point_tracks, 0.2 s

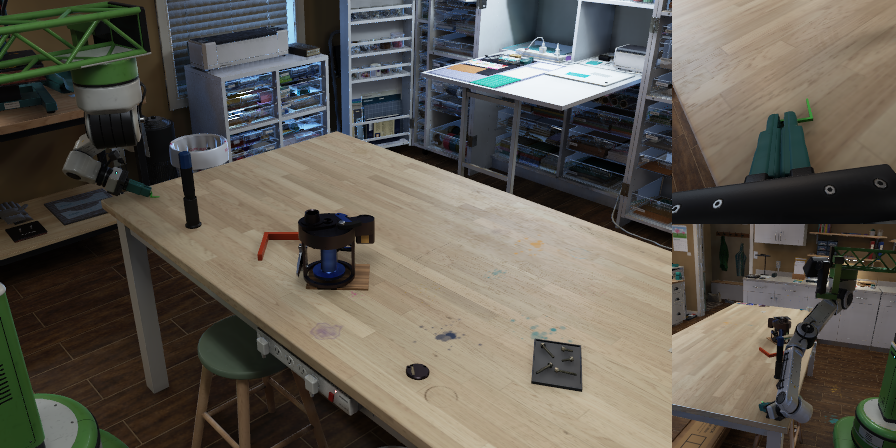R -615 -106 2231, 90 34 28, 12 44 -89, 4. Base. Camera 896, -2 -90 -44
0: (109.0, 177.1, 2.197)
1: (146.1, 188.8, 2.241)
2: (145.1, 191.8, 2.220)
base: (0.000, 0.000, 0.000)

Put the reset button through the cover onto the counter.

0: (109.2, 176.9, 2.196)
1: (146.2, 188.9, 2.239)
2: (145.4, 191.4, 2.221)
